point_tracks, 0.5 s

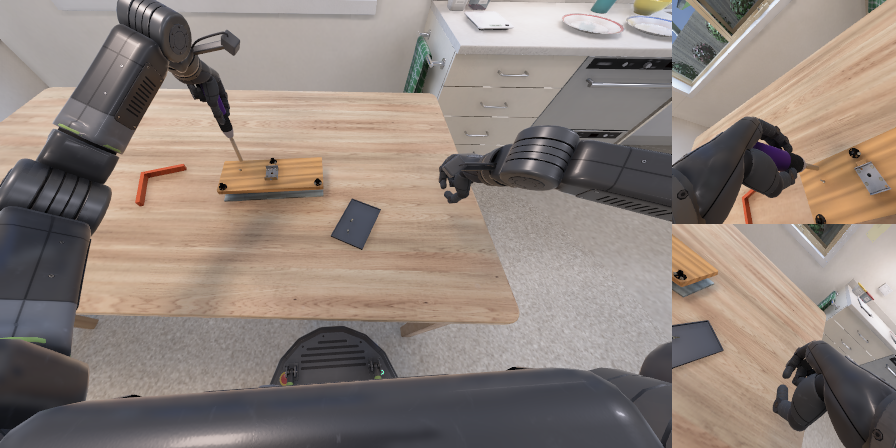R 259 -74 538, -1 54 84, -6 -84 53, 2, tips 18 34 107, 18 60 108, 7 43 74, -10 40 66, -21 39 60. L -290 -277 574, -3 59 81, 19 80 -58, 23, tips 16 -27 124, 24 -64 125, 6 -66 124, -10 -43 56, -22 -42 50. Base. Head -3 53. Camera 558, 0 -53 -85
0: (469.7, 151.5, 0.437)
1: (445.4, 195.7, 0.532)
2: (442.4, 188.4, 0.544)
3: (0.018, 0.034, 0.107)
4: (0.018, 0.060, 0.108)
5: (0.007, 0.043, 0.074)
6: (-0.010, 0.040, 0.066)
7: (-0.021, 0.039, 0.060)
10: (199.0, 58.1, 0.478)
11: (219.8, 118.2, 0.562)
12: (221.6, 109.5, 0.587)
13: (0.016, -0.027, 0.124)
14: (0.024, -0.064, 0.125)
15: (0.006, -0.066, 0.124)
16: (-0.010, -0.043, 0.056)
17: (-0.022, -0.042, 0.050)
base: (0.000, 0.000, 0.000)
head: (-0.059, 0.922)

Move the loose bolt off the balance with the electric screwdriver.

0: (469.8, 151.6, 0.437)
1: (445.5, 195.8, 0.532)
2: (442.4, 188.4, 0.544)
3: (0.018, 0.034, 0.106)
4: (0.018, 0.061, 0.108)
5: (0.007, 0.043, 0.073)
10: (198.8, 57.5, 0.477)
11: (220.0, 116.3, 0.565)
12: (221.2, 110.6, 0.582)
13: (0.016, -0.048, 0.117)
14: (0.022, -0.053, 0.122)
15: (0.006, -0.055, 0.120)
